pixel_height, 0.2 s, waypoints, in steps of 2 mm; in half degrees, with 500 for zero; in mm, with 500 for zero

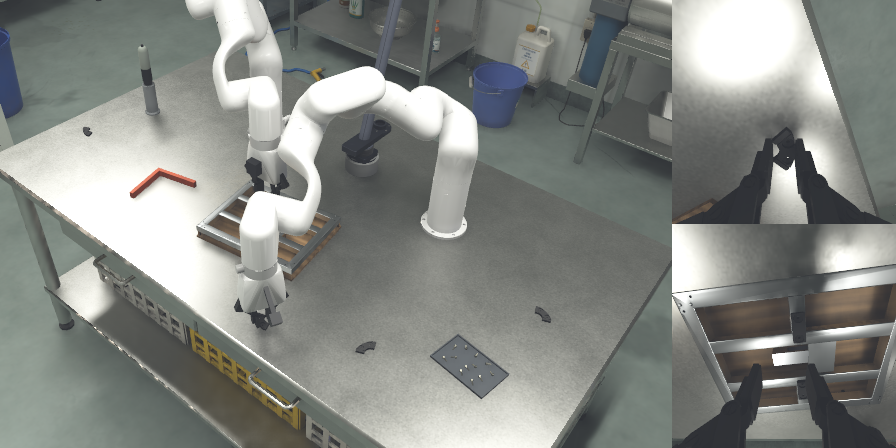R -141 1116 1401, 0 100 -2, 79 -1 -61, 47. L -127 1193 1044, 0 100 0, -92 0 -40, 23. Camera 1989, 2 66 75, 100 -3 0

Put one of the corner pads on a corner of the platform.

R253183436501525500521 L264303408500514500491
